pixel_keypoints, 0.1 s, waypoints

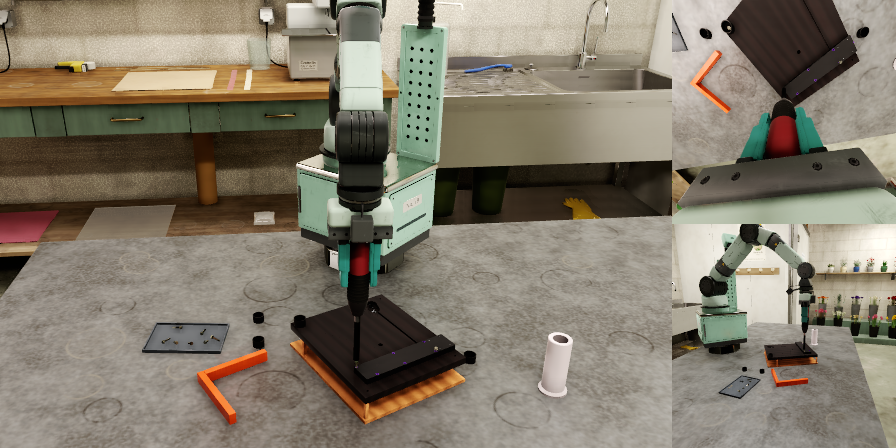R 35 81 1009, -1 92 39, 100 -2 6, 34. Camera 712, 0 -92 -40

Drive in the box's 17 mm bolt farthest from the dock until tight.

R523472501507580502535579501
